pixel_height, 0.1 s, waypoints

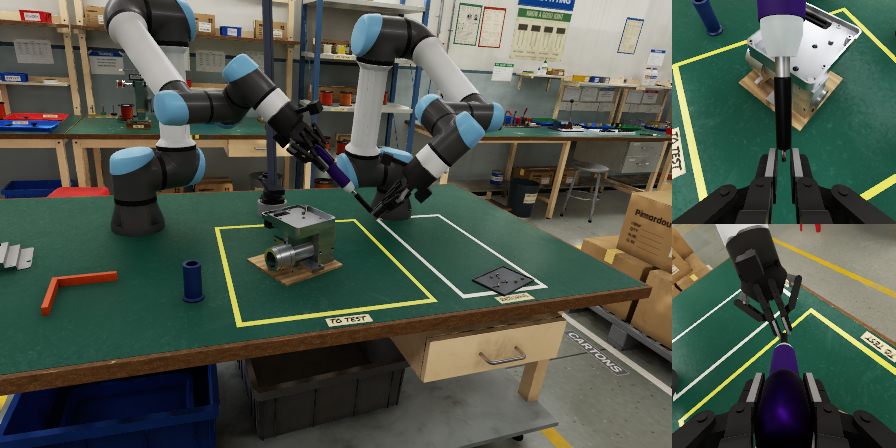R -15 249 1065, 73 68 -8, -33 25 -91, 34. L 135 362 1049, -64 77 7, 12 1 99, 11. Camera 544, 2 36 93, 100 -7 0

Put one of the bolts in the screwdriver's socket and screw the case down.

R314149315500500500490 L388205193492509499500
